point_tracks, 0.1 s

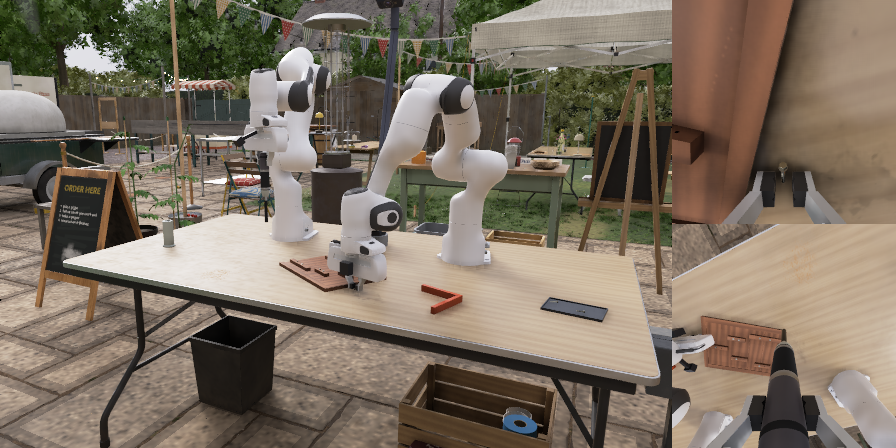R -228 -199 1634, -1 98 20, -66 -15 73, 30. L 57 181 1502, 0 98 21, 74 14 -66, 14. Camera 511, 0 -98 -21
0: (263.1, 122.4, 1.611)
1: (268.2, 161.1, 1.616)
2: (259.5, 160.1, 1.652)
10: (354.8, 245.1, 1.476)
11: (358.9, 286.0, 1.490)
12: (350.2, 283.4, 1.513)

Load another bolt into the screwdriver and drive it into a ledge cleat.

0: (263.1, 122.1, 1.611)
1: (265.6, 160.6, 1.627)
2: (262.1, 160.2, 1.641)
10: (354.9, 245.1, 1.476)
11: (358.9, 285.9, 1.490)
12: (350.2, 283.3, 1.512)
